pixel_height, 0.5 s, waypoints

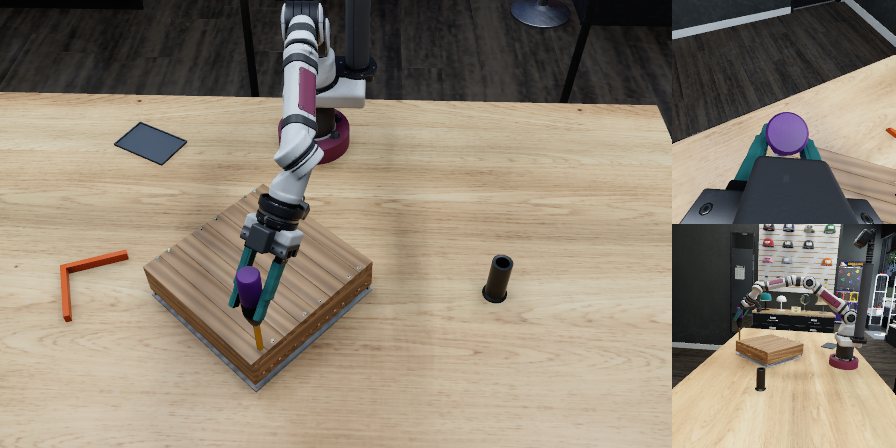R -143 845 597, -34 78 -52, -84 0 54, 36. Camera 1080, -1 74 67, 100 1 0

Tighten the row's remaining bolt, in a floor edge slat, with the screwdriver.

R247307230500500500465
